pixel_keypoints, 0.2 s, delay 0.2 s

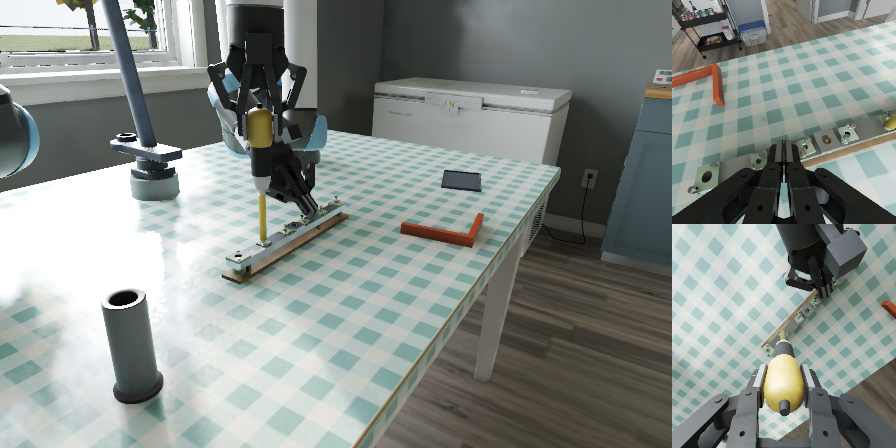R -109 -145 647, -3 92 39, 98 -6 20, 36. L -54 -38 822, 56 80 -22, -72 35 -60, 2. Camera 342, 3 -92 -39

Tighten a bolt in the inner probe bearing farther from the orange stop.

R419218503408353505439352501 L435397500465476499476468503
